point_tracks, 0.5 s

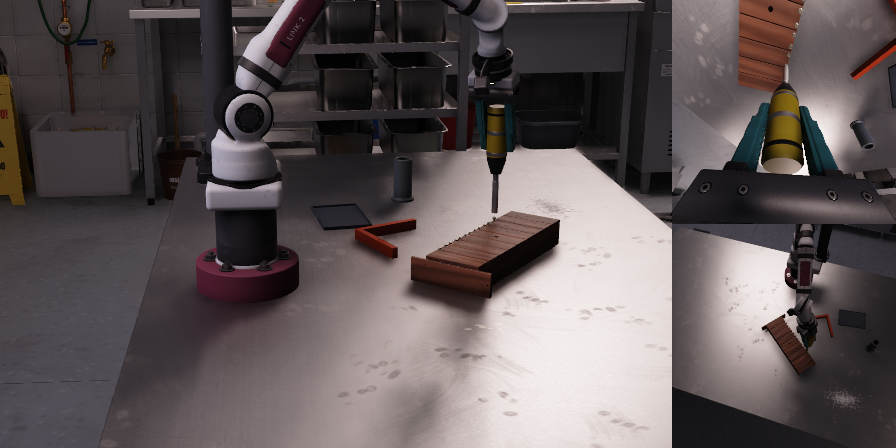R 289 -145 1870, 14 84 53, -89 -13 43, 37. Camera 621, -1 -95 -30
0: (493.0, 81.2, 1.807)
1: (512.1, 143.7, 1.858)
2: (481.6, 140.7, 1.883)

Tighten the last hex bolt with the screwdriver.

0: (492.5, 84.4, 1.808)
1: (509.0, 146.6, 1.861)
2: (483.6, 144.1, 1.882)
